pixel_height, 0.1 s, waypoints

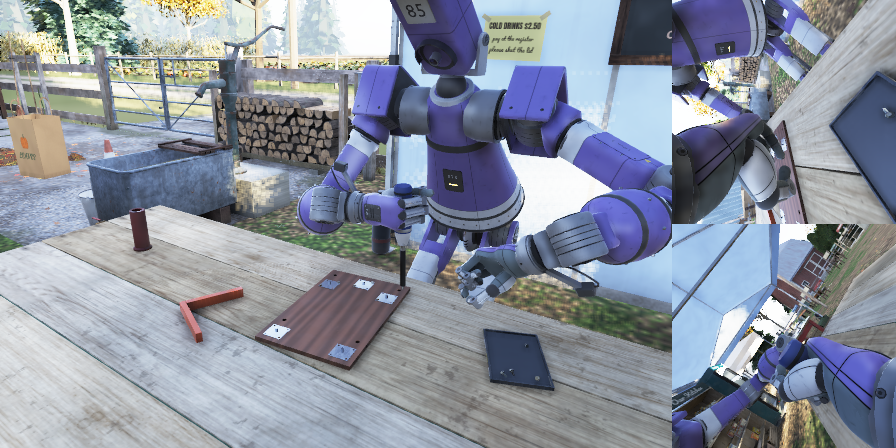R 190 270 857, 98 -8 20, 20 -2 -98, 0, tips 35 64 103, 20 38 68, 5 37 67, -9 34 62. L 225 417 727, -72 69 -8, 5 -7 -100, 4, tips 18 -33 106, 18 -61 108, 7 -43 74, -10 -40 66. Base. Camera 498, 0 35 94, 100 0 0

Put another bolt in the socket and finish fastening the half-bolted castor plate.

R428205208499498504500t500502499i501507490m500507491r498510492 L472300082504462468499t500500501i500500500m500500500r500500500 B500500500
